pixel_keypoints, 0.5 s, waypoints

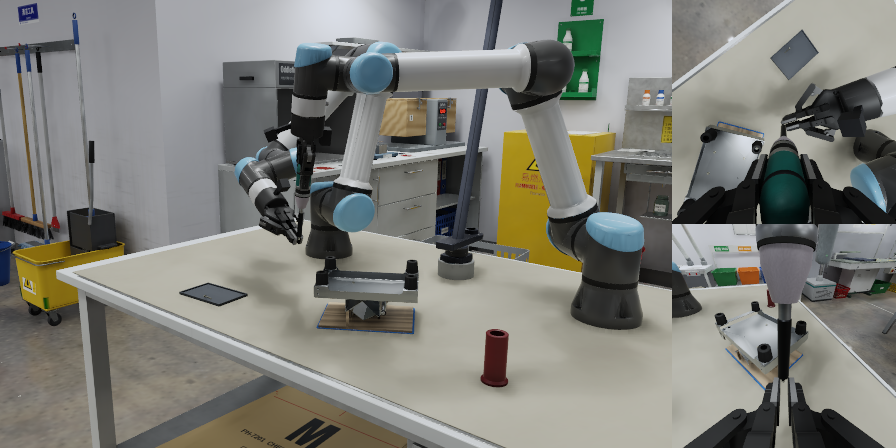R -103 28 1452, 49 62 -61, -83 12 -55, 8. L -75 -108 1374, -10 92 39, -18 -40 90, 35. Camera 503, 0 -98 -22

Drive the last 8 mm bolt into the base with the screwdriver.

R432466506460508509447510506 L493335479486408477489417483
